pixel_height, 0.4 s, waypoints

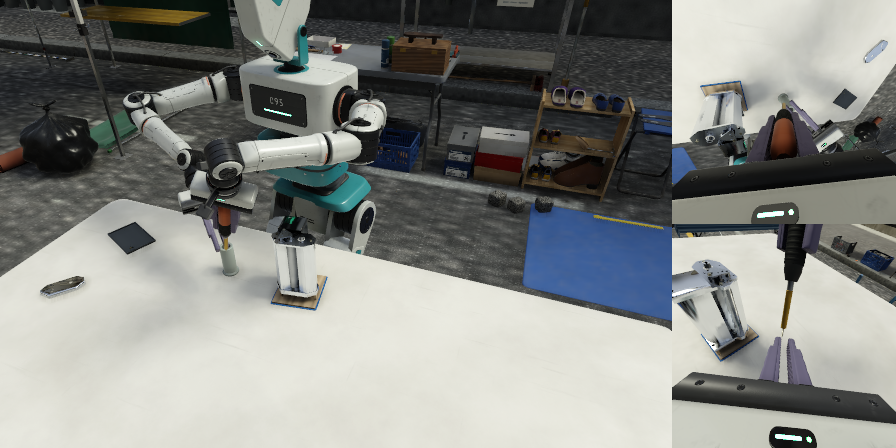R -316 735 951, 37 60 -71, -89 0 -46, 12. L -270 612 871, -21 88 43, -96 -27 7, 29. Base. Camera 887, -1 58 82, 100 2 0

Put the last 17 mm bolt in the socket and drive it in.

R218237165500500500500 L249187366474504489490 B500500500
